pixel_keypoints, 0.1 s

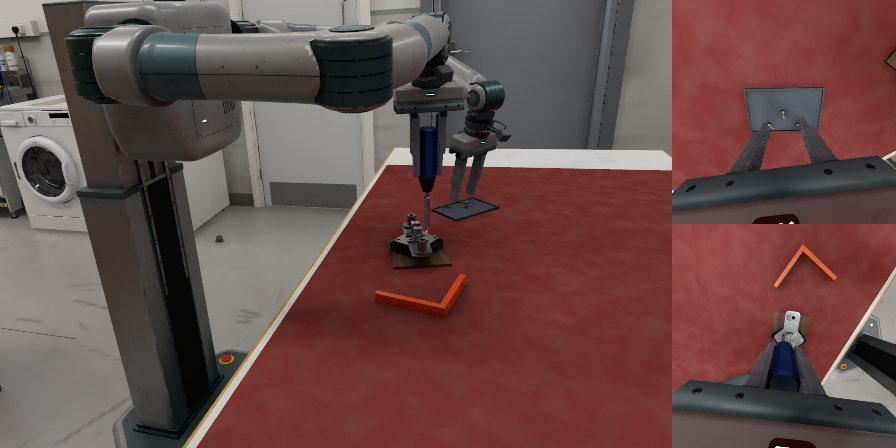R 186 -112 1021, 6 92 38, -100 6 1, 34. L 335 -83 1325, -7 85 53, -80 27 -54, 56. Base. Camera 488, -6 -92 -38

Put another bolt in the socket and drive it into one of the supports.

R590335503600421503578424503 L634389500 B500500500
